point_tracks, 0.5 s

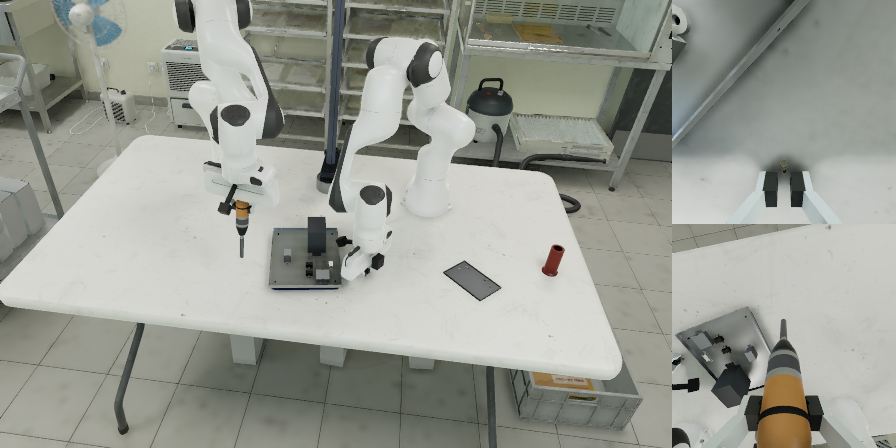R -250 -46 1404, -6 75 66, -95 -24 19, 35. L 88 143 1581, -4 80 60, 63 -45 63, 10. Camera 1075, 4 -80 -60
0: (238.8, 169.4, 1.325)
1: (251.0, 208.4, 1.399)
2: (232.2, 203.5, 1.410)
10: (367.0, 239.4, 1.509)
11: (367.0, 267.9, 1.591)
12: (361.1, 272.9, 1.572)

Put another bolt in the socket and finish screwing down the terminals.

0: (238.8, 169.1, 1.324)
1: (245.0, 206.5, 1.402)
2: (238.1, 204.8, 1.406)
10: (367.4, 240.1, 1.510)
11: (367.3, 268.5, 1.592)
12: (361.4, 273.6, 1.573)
